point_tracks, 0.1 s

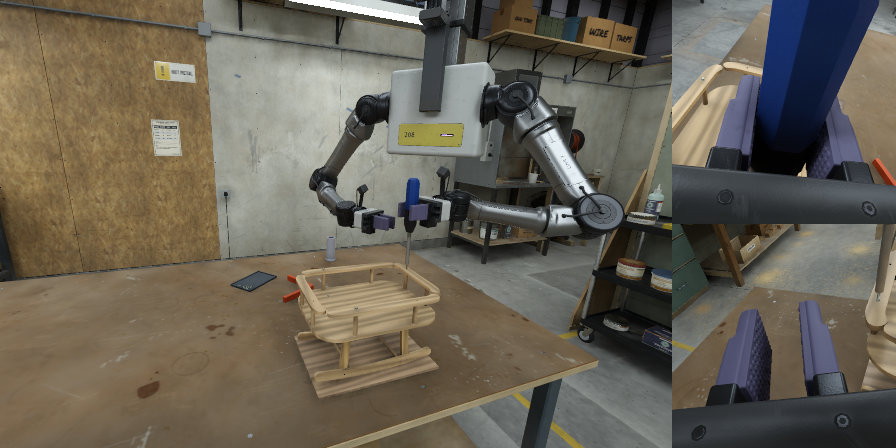R 164 -3 992, 73 20 -65, -68 17 -72, 22. L 185 -33 808, -87 10 -48, -49 -22 84, 32. Base. Camera 519, 3 -97 -25
0: (357.4, 215.3, 1.070)
1: (391.0, 221.1, 1.008)
2: (383.4, 223.3, 0.977)
10: (440.4, 206.5, 0.866)
11: (400.4, 208.4, 0.830)
12: (414.3, 212.3, 0.786)
base: (0.000, 0.000, 0.000)

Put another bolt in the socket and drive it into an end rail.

0: (357.4, 215.3, 1.071)
1: (391.0, 221.1, 1.008)
2: (383.4, 223.3, 0.978)
10: (440.6, 205.7, 0.865)
11: (401.9, 208.0, 0.825)
12: (412.8, 211.0, 0.791)
